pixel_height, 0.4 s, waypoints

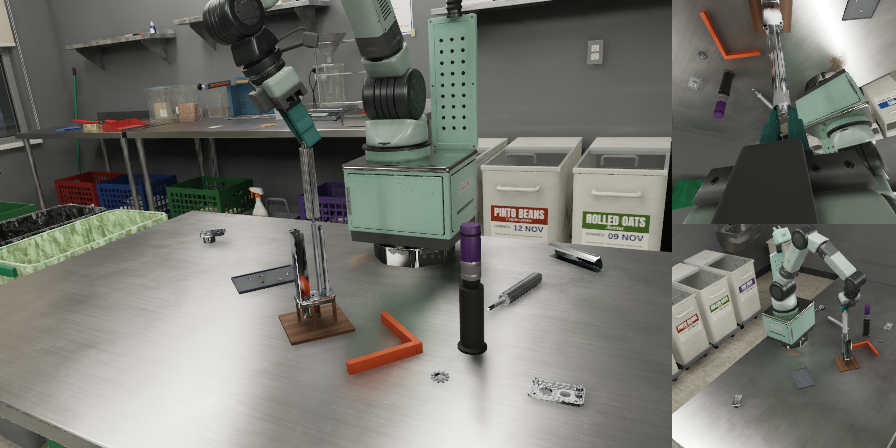R -59 128 938, 41 89 22, -46 0 89, 15. Camera 480, -3 29 96, 100 9 0

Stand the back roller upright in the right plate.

R307141343500502500490
